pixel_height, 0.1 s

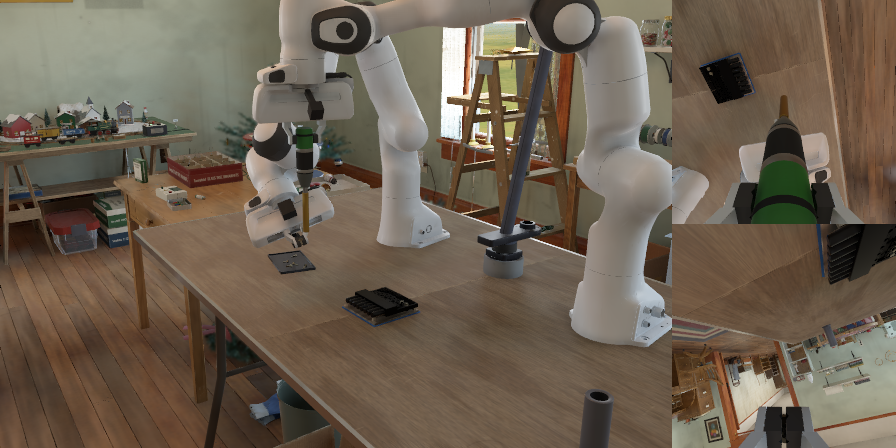R -88 472 1404, 38 55 -74, 92 -31 24, 3. L -68 227 1324, -1 100 1, -96 -1 -29, 35. Camera 635, -1 30 96, 100 2 0

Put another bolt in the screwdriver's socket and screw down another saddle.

R300244168475487517497 L303136410500500500465
